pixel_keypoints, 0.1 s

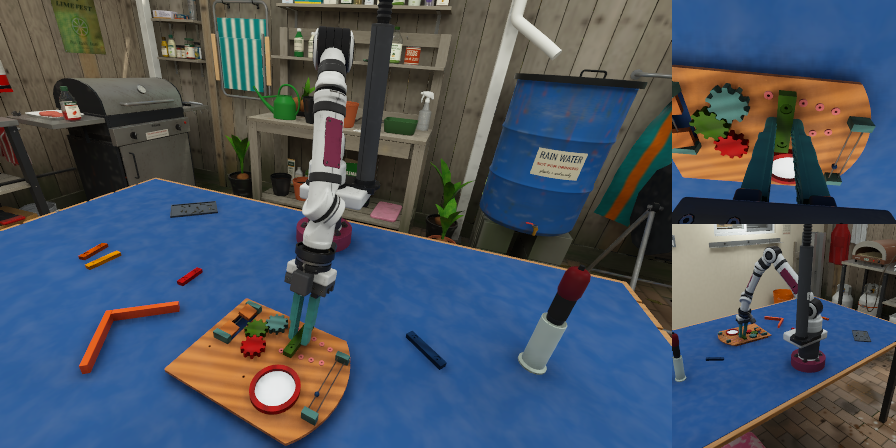R -67 204 571, -19 96 22, 89 26 -36, 16. Camera 485, 7 -89 -46

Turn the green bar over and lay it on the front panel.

R474578505457662502469671507
